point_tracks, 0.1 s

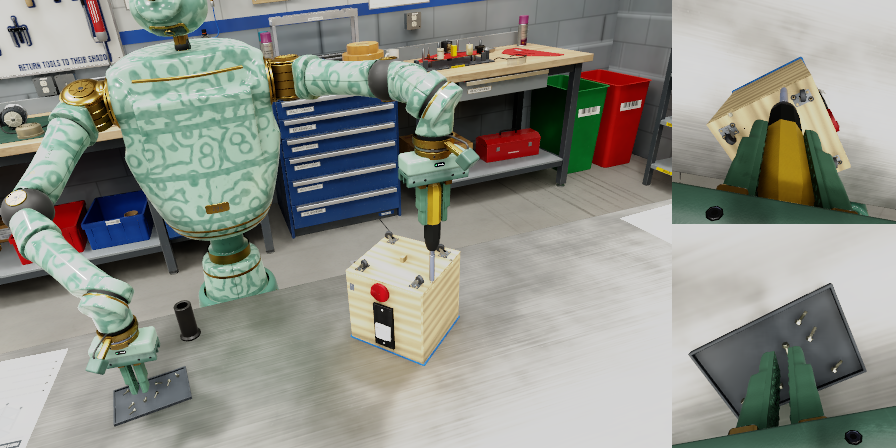R -385 317 947, 9 88 46, -98 15 -11, 9. L 175 -16 876, 8 88 47, -96 19 -19, 28. Base. Camera 730, -9 -88 -46
0: (120.6, 337.2, 0.892)
1: (146.1, 383.3, 0.948)
2: (130.9, 386.2, 0.945)
10: (432.4, 151.4, 0.819)
11: (419.4, 216.8, 0.871)
12: (443.7, 211.7, 0.880)
base: (0.000, 0.000, 0.000)

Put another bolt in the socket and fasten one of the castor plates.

0: (120.5, 337.2, 0.892)
1: (146.1, 383.3, 0.948)
2: (130.7, 386.2, 0.945)
10: (432.3, 152.1, 0.820)
11: (426.5, 215.9, 0.874)
12: (436.7, 213.8, 0.878)
